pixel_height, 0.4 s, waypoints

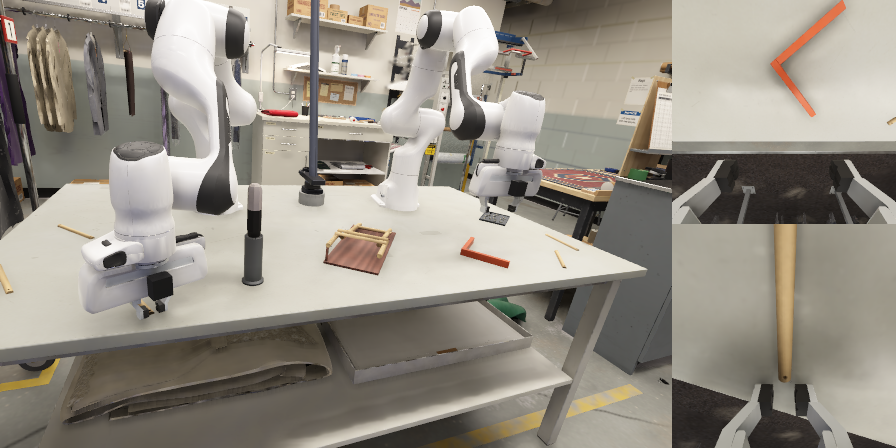R -290 388 558, 0 100 0, 67 0 75, 18. L 454 236 913, 0 100 0, 94 0 35, 80. Camera 406, 3 33 94, 100 -10 0

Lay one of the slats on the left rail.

R151309012500500500500 L498206170
